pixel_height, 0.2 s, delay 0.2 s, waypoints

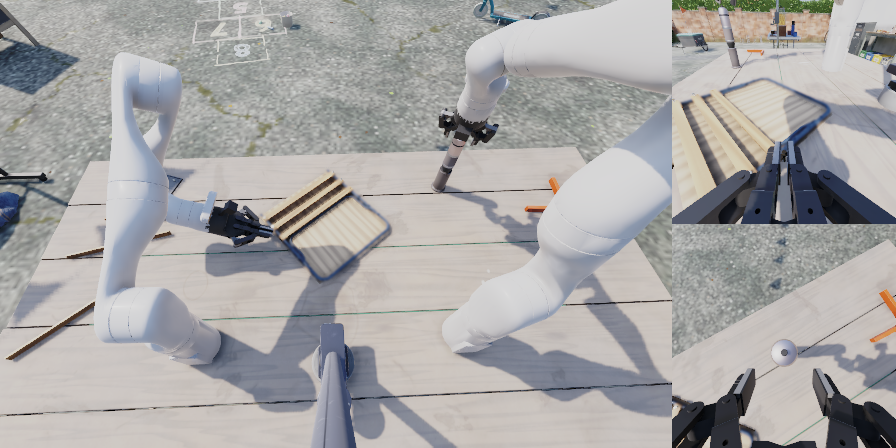R 334 558 618, 20 91 37, 88 0 -47, 63. L -206 736 427, 92 38 -5, -4 -1 -100, 6. Camera 811, 0 85 52, 100 0 0

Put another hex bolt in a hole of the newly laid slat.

R461135253500500500500 L273229055501496493498
